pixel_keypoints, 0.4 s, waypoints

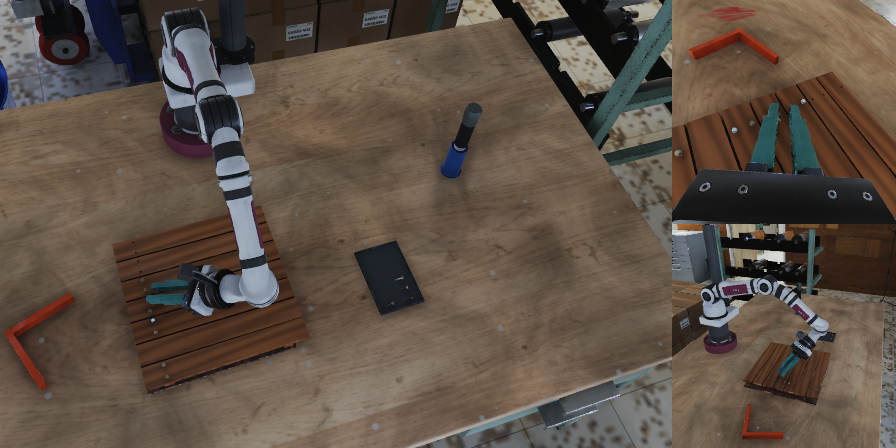R -332 128 1228, -85 10 52, 20 -85 48, 13. Camera 1210, 8 -52 -85

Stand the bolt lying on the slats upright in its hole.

R373601510321619504326596505
